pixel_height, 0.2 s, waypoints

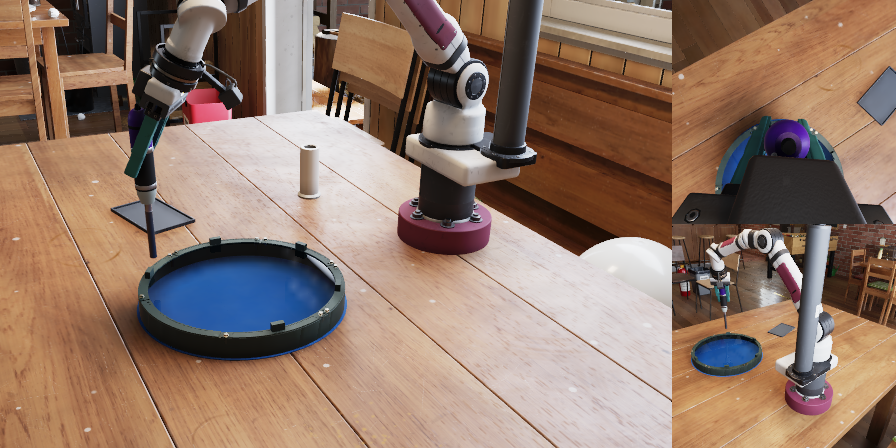R -269 365 1007, -42 90 9, 14 -3 99, 30. Camera 585, 1 41 91, 100 -3 0

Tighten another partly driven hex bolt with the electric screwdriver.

R125174218499512503470
